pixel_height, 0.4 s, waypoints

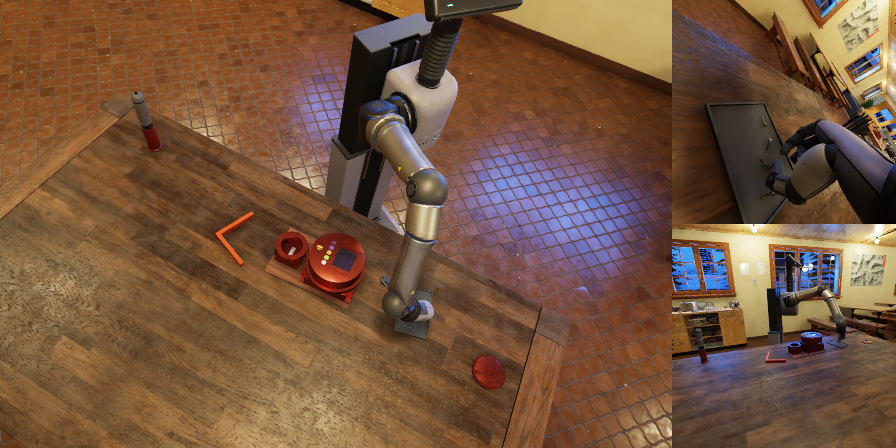R 342 1142 403, 3 100 1, 98 -3 19, 4, tips 15 27 91, 15 51 92, 6 36 62, -8 34 56. Base. Camera 1168, 9 85 52, 100 -10 0

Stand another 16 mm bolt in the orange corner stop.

R415318024500503499499t500500500i500500500m500500500r500500500 B500500500
